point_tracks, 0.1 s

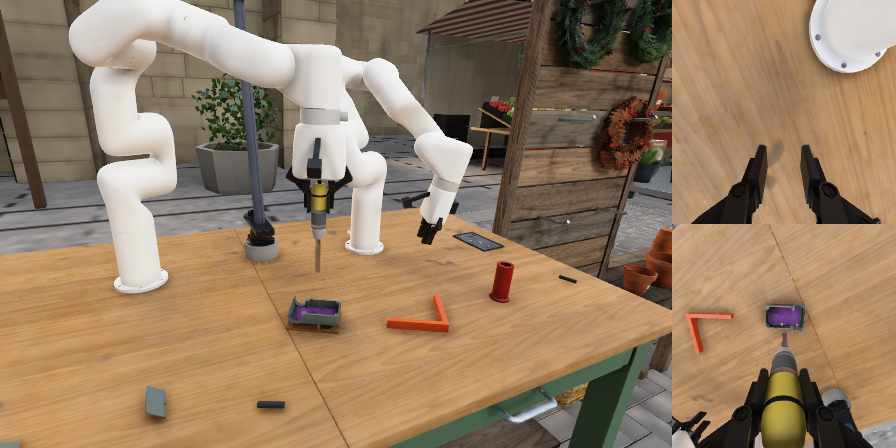R -34 -49 748, -3 94 34, -100 -5 4, 31. L 272 29 1118, -25 89 38, -9 -41 91, 35. Camera 480, 3 -94 -33
0: (319.0, 138.4, 0.708)
1: (330.8, 199.4, 0.747)
2: (305.4, 198.3, 0.749)
10: (439.4, 195.9, 1.072)
11: (422.4, 228.6, 1.143)
12: (428.2, 236.6, 1.093)

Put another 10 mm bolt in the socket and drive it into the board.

0: (319.0, 137.9, 0.708)
1: (323.0, 198.6, 0.748)
2: (313.1, 198.2, 0.749)
10: (445.4, 192.3, 1.107)
11: (431.5, 225.0, 1.176)
12: (438.0, 232.0, 1.131)
